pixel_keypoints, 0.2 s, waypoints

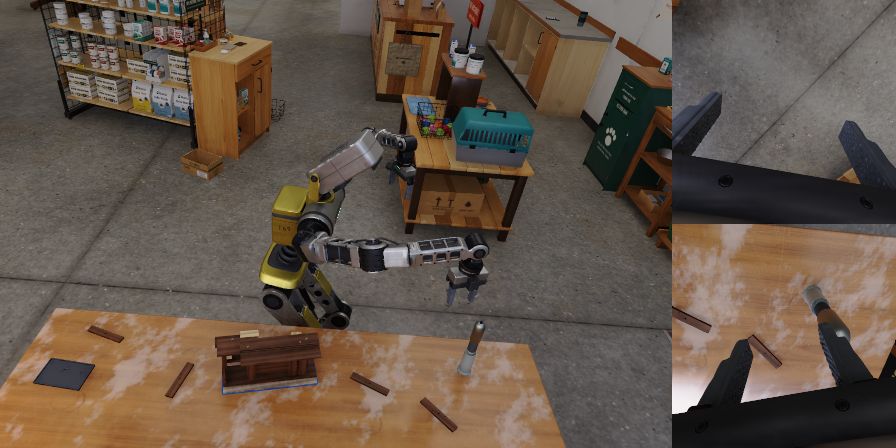R 385 233 1509, -7 81 58, 96 -11 26, 62. L 262 -144 2021, -9 80 59, -43 -56 70, 110. Base. Camera 1346, 8 -81 -58

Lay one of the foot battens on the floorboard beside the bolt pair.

R628571492608618493631612492 L568411496556437497571461496 B500500449
